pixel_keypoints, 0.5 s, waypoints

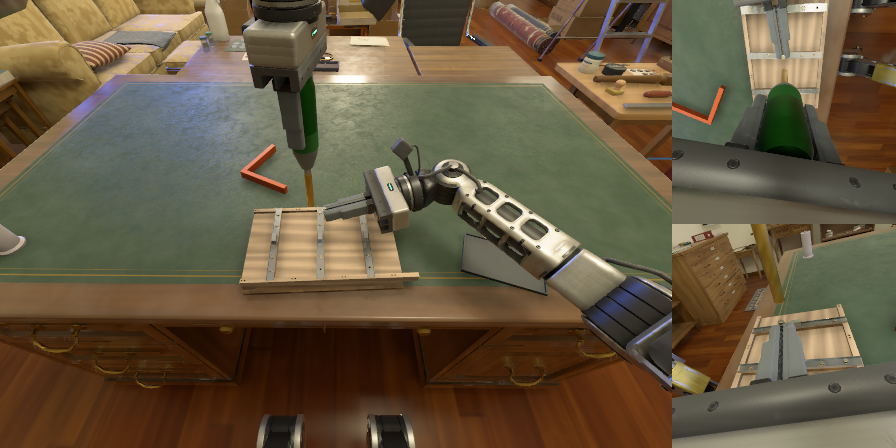R -9 -20 483, -97 25 3, -17 -75 64, 2. L -44 -122 356, 1 64 77, -21 75 -63, 37. Base. Head 0 50. Camera 464, 0 -64 -77

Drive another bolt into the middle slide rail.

R555460502488489502487479495 L452185496462363531467350465 E500500
